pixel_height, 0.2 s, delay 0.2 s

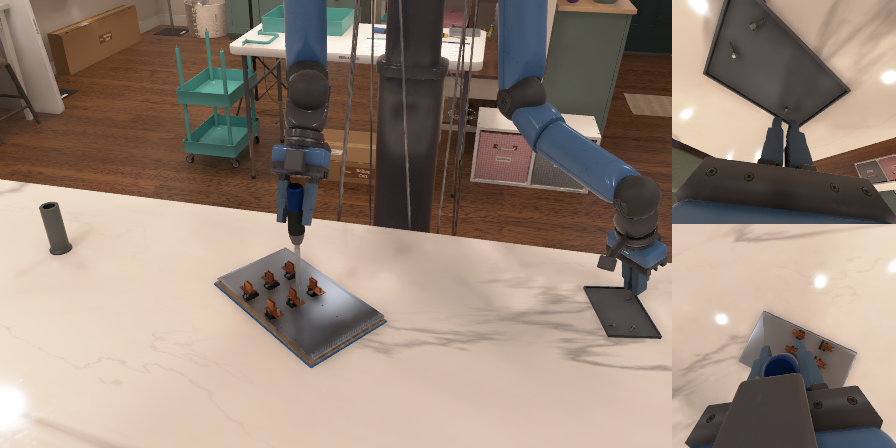R -73 538 910, -11 85 -51, -97 1 24, 35. L 585 709 940, 29 95 13, -43 1 90, 10. Camera 747, 0 52 85, 100 0 0

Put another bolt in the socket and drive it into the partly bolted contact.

R294223197500500500465 L634287029500500500501
